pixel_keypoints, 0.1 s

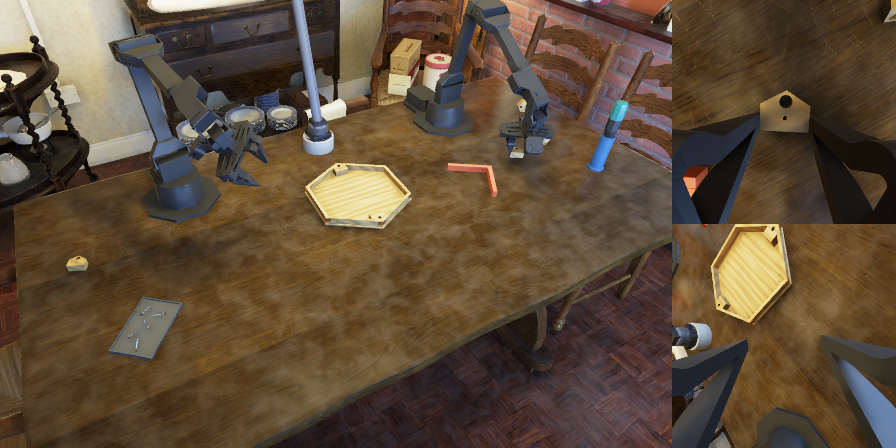R -185 -125 1158, 46 46 76, -19 89 -42, 66. L 569 -226 1508, 3 56 83, 100 6 -7, 39. Camera 1619, 0 -75 -66

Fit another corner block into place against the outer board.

R392378500 L690347481687390482669389482
